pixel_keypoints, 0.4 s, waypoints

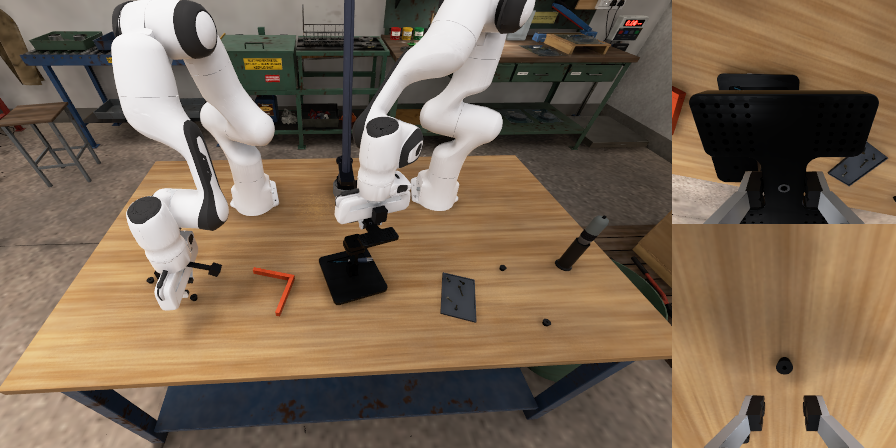R -410 170 835, -2 72 69, 6 69 -72, 32. L 95 -4 834, -1 73 69, 94 -22 25, 33. Camera 770, 1 -72 -69

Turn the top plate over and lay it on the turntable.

R336549500354579500349603500 L535447494534498490527500499
